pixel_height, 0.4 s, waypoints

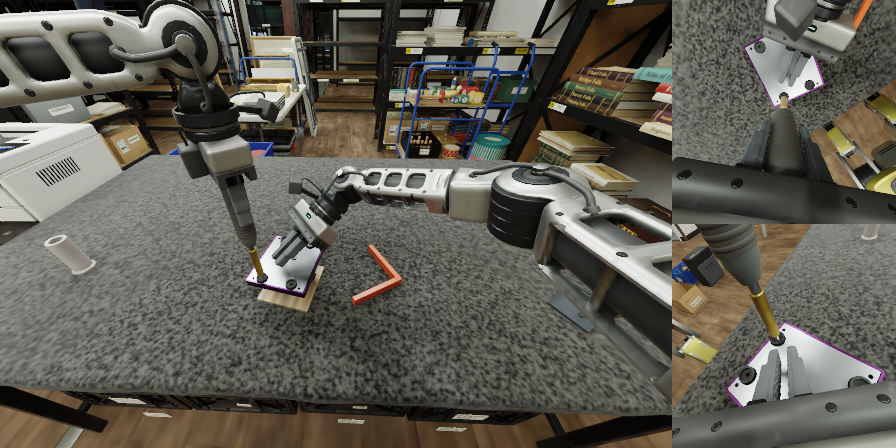R -116 358 323, -69 58 -42, -52 0 86, 9. L -152 215 291, 0 100 0, 61 0 -79, 32. Base. Camera 470, 0 64 77, 100 0 0

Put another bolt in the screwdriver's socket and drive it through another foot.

R279257113500500500501 L240212253500502500469 B500500500
